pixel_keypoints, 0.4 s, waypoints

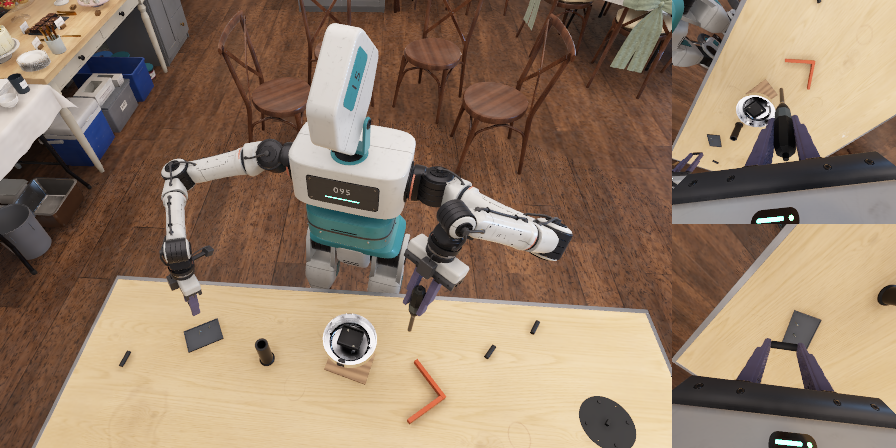R -446 249 1288, -10 69 72, 57 63 -53, 48. L 186 188 976, -20 77 61, 69 55 -47, 30. Base. Camera 2026, -3 -63 -77

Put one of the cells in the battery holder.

R374587464373617459388630471 L594563499581621506574613491 B500500500
